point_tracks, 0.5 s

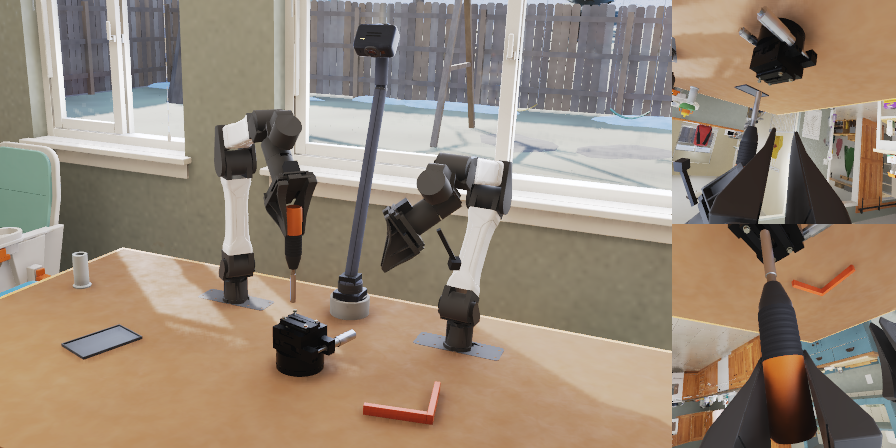R -89 14 1494, 31 86 -40, 89 -11 44, 36. L 104 85 1471, -81 57 14, 3 28 -96, 17. Camera 728, 2 -96 -28
0: (276.4, 181.1, 1.542)
1: (279.9, 231.2, 1.481)
2: (304.5, 228.1, 1.506)
10: (434.8, 231.5, 1.454)
11: (387.0, 267.9, 1.453)
12: (385.2, 261.9, 1.489)

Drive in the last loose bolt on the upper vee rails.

0: (276.8, 182.3, 1.546)
1: (283.1, 231.9, 1.487)
2: (303.1, 229.3, 1.508)
10: (434.9, 231.6, 1.454)
11: (387.0, 268.0, 1.453)
12: (385.3, 262.0, 1.489)
